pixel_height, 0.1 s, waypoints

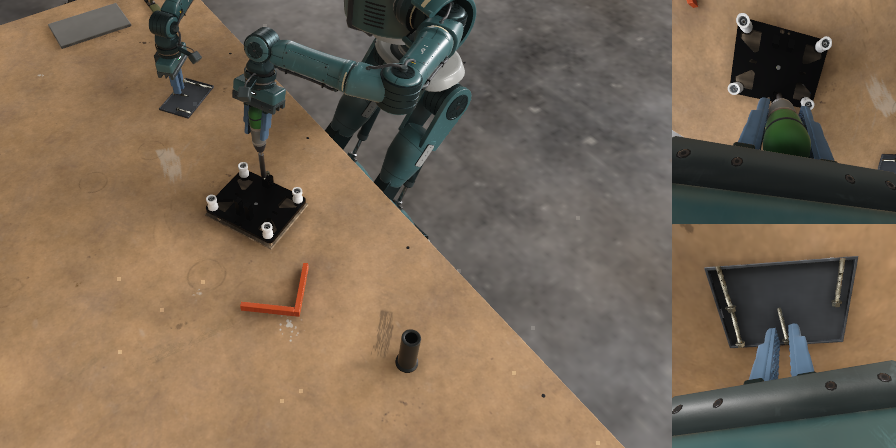R -452 1221 1468, 0 100 0, -22 0 -97, 13. L -182 1036 1091, -13 97 -23, -86 0 52, 33. Base. Camera 1256, 0 78 62, 100 0 0

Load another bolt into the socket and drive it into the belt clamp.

R178086035499500499500 L255130222500500500468 B500500500
